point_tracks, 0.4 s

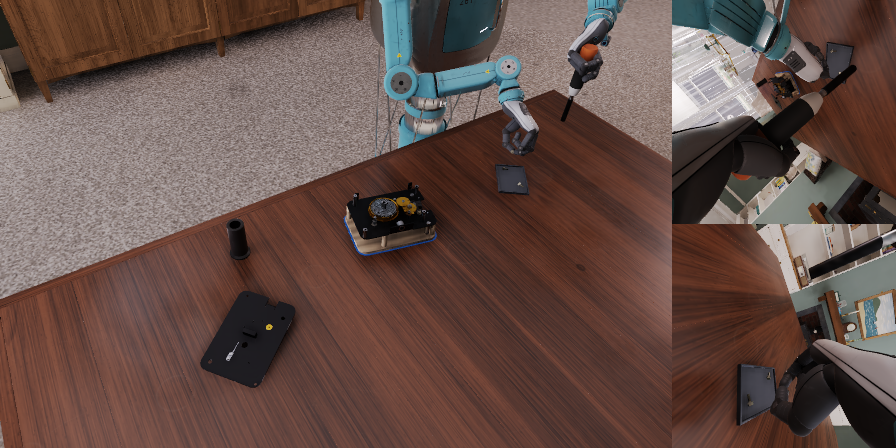R 472 -184 1410, -28 89 36, 59 45 -67, 0, tips 18 38 106, 19 52 108, 7 45 63. L 612 -346 1227, 23 86 -46, 96 -28 -4, 0, tips 37 -65 102, 20 -34 74, 6 -34 72. Base. Camera 1698, 0 -70 -72
0: (530.1, 110.7, 1.367)
1: (508.5, 152.7, 1.417)
2: (514.6, 155.5, 1.404)
3: (0.018, 0.038, 0.106)
4: (0.019, 0.052, 0.108)
5: (0.007, 0.045, 0.063)
10: (575.2, 38.8, 1.283)
11: (602.0, 73.4, 1.227)
12: (593.6, 75.9, 1.228)
13: (0.037, -0.065, 0.102)
14: (0.020, -0.034, 0.074)
15: (0.006, -0.034, 0.072)
base: (0.000, 0.000, 0.000)

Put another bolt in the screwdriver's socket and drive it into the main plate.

0: (525.2, 106.6, 1.392)
1: (505.0, 149.0, 1.413)
2: (512.0, 150.9, 1.401)
3: (0.018, 0.041, 0.105)
4: (0.020, 0.049, 0.106)
10: (566.5, 36.5, 1.276)
11: (591.7, 71.5, 1.220)
12: (583.1, 73.9, 1.221)
13: (0.034, -0.073, 0.097)
14: (0.022, -0.046, 0.055)
15: (0.006, -0.043, 0.051)
